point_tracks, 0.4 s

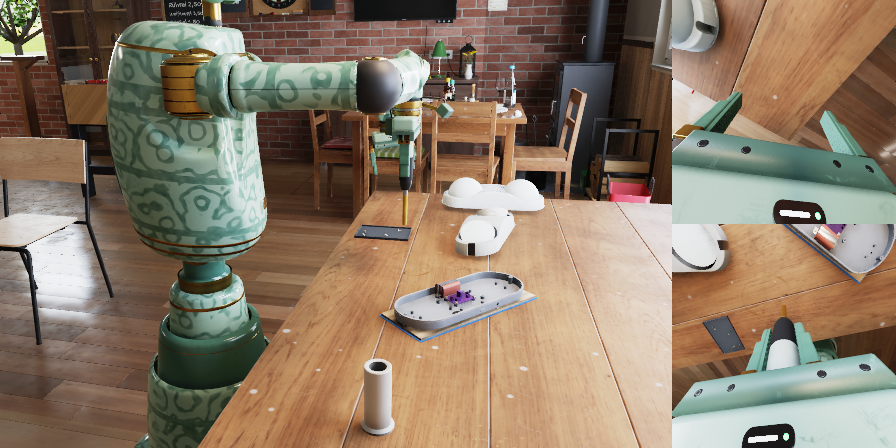R 154 -120 1268, 2 95 32, -25 31 -92, 30. L 185 -180 1843, 13 94 33, -99 15 -3, 110. Base. Camera 542, -2 -95 -32
0: (406.0, 113.7, 1.229)
1: (406.4, 166.0, 1.290)
2: (403.2, 171.1, 1.245)
10: (388.9, 129.9, 1.804)
11: (372.7, 169.8, 1.841)
12: (412.6, 163.9, 1.845)
base: (0.000, 0.000, 0.000)

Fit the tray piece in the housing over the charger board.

0: (406.1, 113.4, 1.228)
1: (405.5, 167.2, 1.275)
2: (404.2, 169.3, 1.257)
10: (388.9, 129.8, 1.803)
11: (372.7, 169.7, 1.840)
12: (412.6, 163.8, 1.844)
base: (-0.002, -0.011, -0.235)
